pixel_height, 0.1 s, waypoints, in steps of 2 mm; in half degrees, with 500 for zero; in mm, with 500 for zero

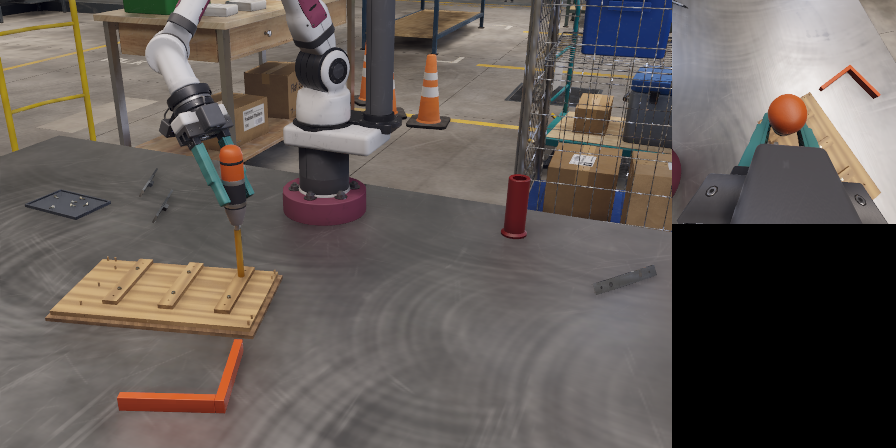R -158 392 984, 43 80 -42, -71 1 -71, 34. Camera 1318, 0 41 91, 100 1 0

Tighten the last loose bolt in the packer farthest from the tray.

R234194462501500500466
